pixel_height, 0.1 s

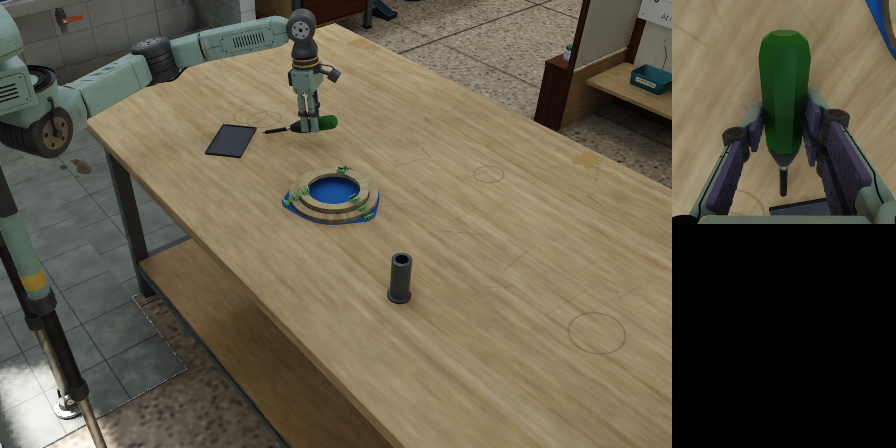R -59 862 1508, 9 99 -11, -32 -8 -94, 33. Base. Camera 927, 0 62 78, 100 0 0

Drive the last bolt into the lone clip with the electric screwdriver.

R312117075500500500487
